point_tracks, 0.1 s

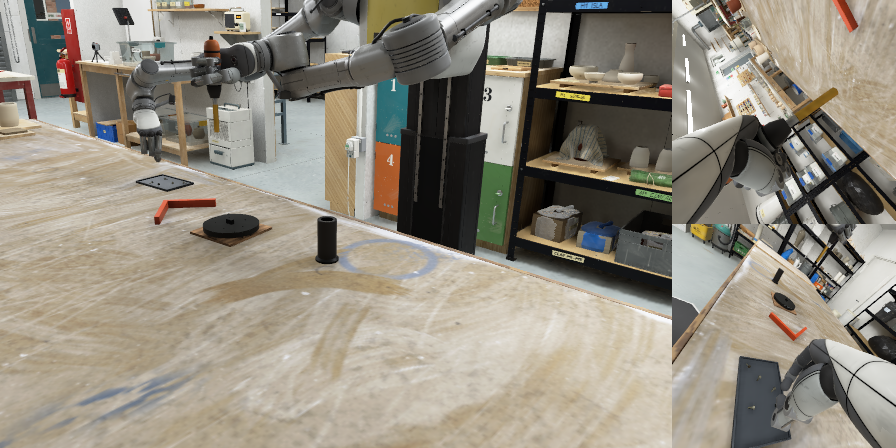R -525 -186 1601, 0 94 33, 37 31 -88, 0, tips 18 39 122, 19 63 123, 7 47 80, -11 43 71. L -271 -280 1063, -34 43 -84, 93 4 -36, 0, tips 22 -64 115, 22 -41 73, 6 -40 73, -10 -36 68. Base. Camera 457, 1 -94 -35
0: (151.5, 118.3, 1.561)
1: (155.6, 158.8, 1.610)
2: (156.2, 160.2, 1.592)
3: (0.018, 0.039, 0.122)
4: (0.019, 0.063, 0.123)
5: (0.007, 0.047, 0.080)
6: (-0.011, 0.043, 0.071)
10: (227.0, 67.9, 1.164)
11: (200.2, 79.2, 1.060)
12: (191.5, 79.7, 1.067)
13: (0.022, -0.064, 0.115)
14: (0.022, -0.041, 0.073)
15: (0.006, -0.040, 0.073)
16: (-0.010, -0.036, 0.068)
base: (0.000, 0.000, 0.000)

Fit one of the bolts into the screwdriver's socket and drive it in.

0: (150.9, 120.9, 1.570)
1: (154.8, 161.0, 1.619)
2: (156.0, 162.5, 1.603)
6: (-0.011, 0.043, 0.072)
10: (226.5, 66.7, 1.164)
11: (199.6, 78.2, 1.060)
12: (190.9, 78.7, 1.067)
13: (0.024, -0.071, 0.111)
14: (0.022, -0.049, 0.058)
15: (0.006, -0.049, 0.062)
16: (-0.010, -0.044, 0.057)
